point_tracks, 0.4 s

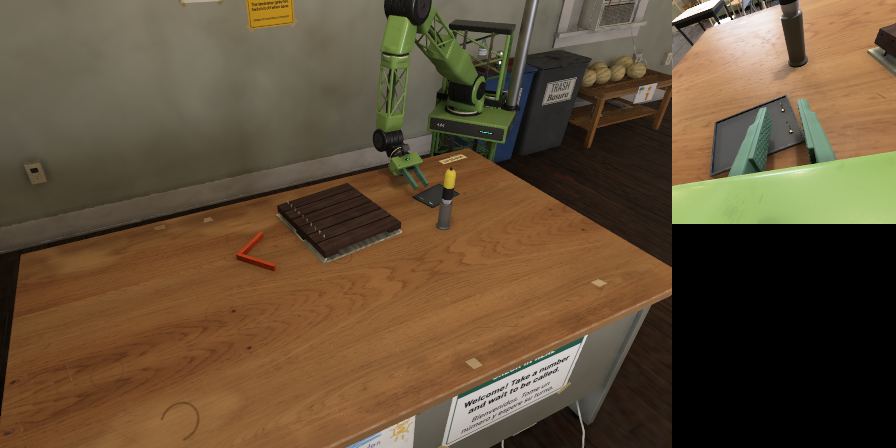R 304 -131 1666, 45 78 -43, -87 28 -40, 35. Base. Camera 876, -1 -83 -56
0: (403.5, 161.3, 1.717)
1: (427.0, 184.1, 1.677)
2: (414.6, 187.9, 1.655)
base: (0.000, 0.000, 0.000)

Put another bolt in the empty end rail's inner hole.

0: (403.4, 165.4, 1.739)
1: (426.2, 187.7, 1.693)
2: (413.5, 191.4, 1.673)
